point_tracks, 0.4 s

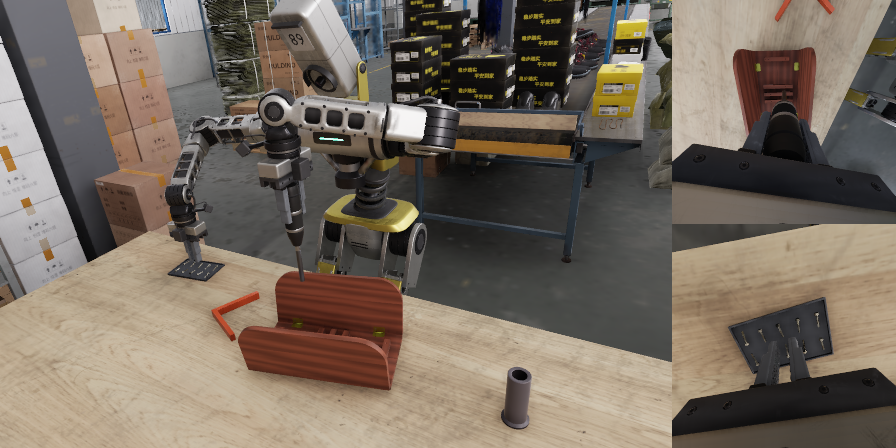R -436 103 1405, 10 89 43, 89 11 -44, 14. L -86 -23 909, 10 90 43, 51 -42 75, 38. Base. Camera 1462, -10 -90 -43
0: (184.6, 221.4, 1.352)
1: (190.1, 255.4, 1.412)
2: (198.3, 256.9, 1.397)
10: (283.5, 153.8, 0.857)
11: (300.4, 205.9, 0.930)
12: (283.7, 217.4, 0.887)
base: (0.000, 0.000, 0.000)

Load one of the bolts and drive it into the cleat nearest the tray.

0: (184.5, 222.7, 1.352)
1: (189.7, 256.8, 1.411)
2: (197.8, 258.5, 1.395)
10: (283.4, 153.0, 0.857)
11: (295.0, 208.7, 0.916)
12: (289.2, 212.7, 0.901)
